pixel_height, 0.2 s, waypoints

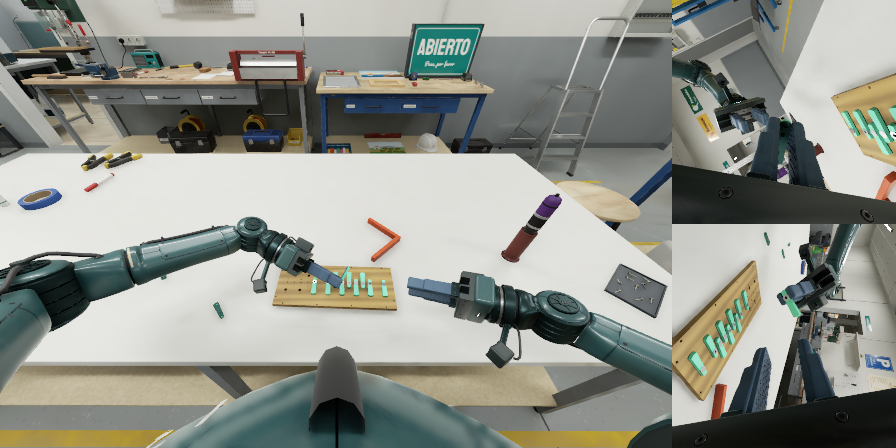R 152 390 251, -90 22 39, -30 -94 -18, 27. L 0 418 284, 88 31 -36, 2 74 67, 10. Base. Head 0 42. Camera 547, 0 67 74, 100 0 0

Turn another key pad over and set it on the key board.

R410288162525497509500 L354286143482497484490 B500500500
